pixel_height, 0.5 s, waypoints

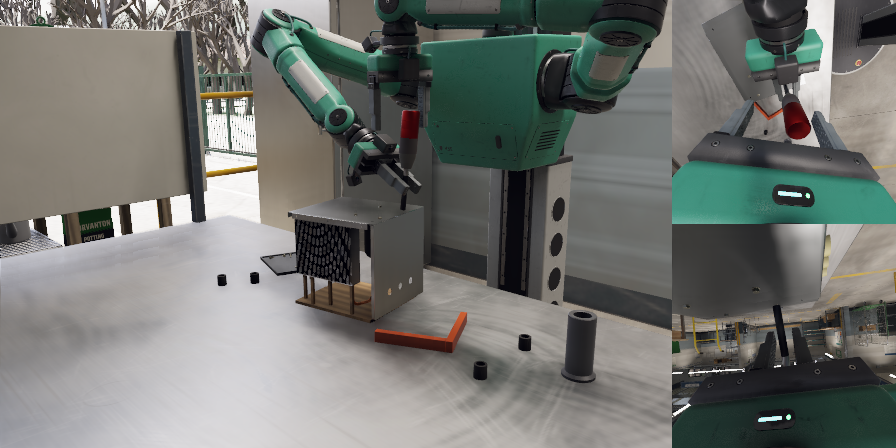R 131 205 1125, 55 50 -67, 75 6 66, 25. L 116 85 1130, 0 100 1, 93 0 38, 86. Camera 438, -1 24 97, 100 3 0

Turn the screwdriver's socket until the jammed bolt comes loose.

R405187231499550501500 L399121353500500500500
